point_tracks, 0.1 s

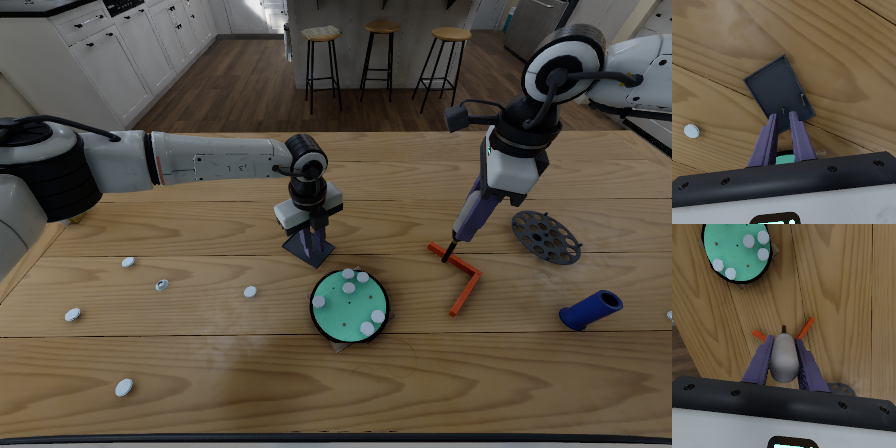R 233 3 463, 0 64 77, 33 -72 61, 33. L -52 59 615, 0 64 77, 83 -43 36, 19. Base. Head 0 50. Camera 543, 0 -64 -77
0: (496.5, 171.4, 0.371)
1: (463.9, 235.6, 0.447)
2: (464.8, 214.2, 0.479)
10: (309.8, 214.2, 0.523)
11: (320.4, 243.9, 0.622)
12: (306.3, 251.4, 0.608)
base: (0.000, 0.000, 0.000)
head: (-0.001, 0.873)

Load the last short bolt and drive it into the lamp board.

0: (496.7, 171.0, 0.370)
1: (464.4, 228.3, 0.456)
2: (464.7, 220.2, 0.468)
10: (310.3, 216.4, 0.527)
11: (319.9, 246.0, 0.625)
12: (307.6, 252.5, 0.613)
